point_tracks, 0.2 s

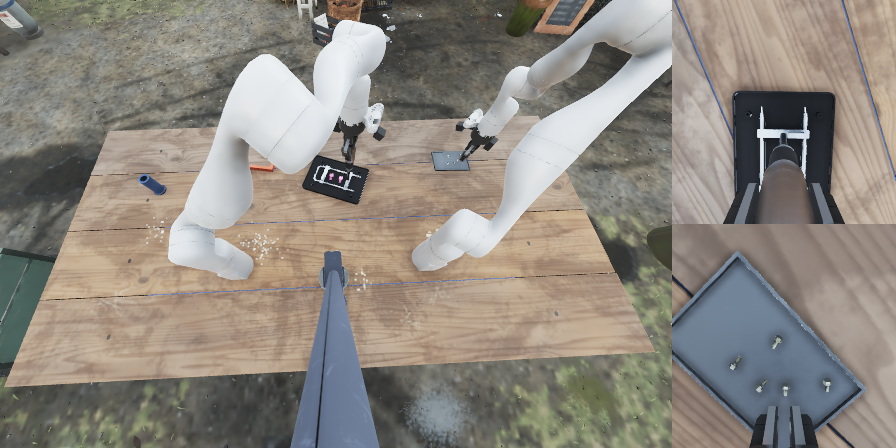R 526 -279 911, 0 36 93, 68 -69 27, 8. L 47 -242 734, 1 37 93, -30 89 -35, 34. Camera 800, 0 -36 -93
0: (482.5, 132.6, 0.800)
1: (462.5, 156.4, 0.908)
2: (466.1, 152.3, 0.915)
10: (351.6, 120.2, 0.622)
11: (347.0, 155.8, 0.725)
12: (351.6, 142.9, 0.743)

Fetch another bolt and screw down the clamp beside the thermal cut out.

0: (482.4, 132.5, 0.800)
1: (462.5, 156.5, 0.907)
2: (466.2, 152.2, 0.915)
10: (351.6, 120.4, 0.623)
11: (348.4, 151.8, 0.731)
12: (350.2, 147.0, 0.738)
